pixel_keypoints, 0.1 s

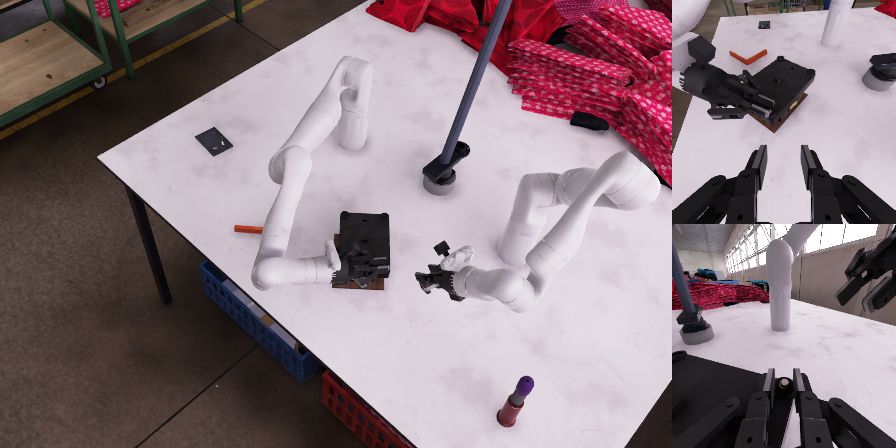R 114 110 1777, 93 -5 36, 28 75 -60, 20. L 234 124 1672, -46 -6 89, 81 -44 39, 37. Camera 1573, 3 -63 -78

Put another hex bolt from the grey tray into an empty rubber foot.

R500562497539546499544568496
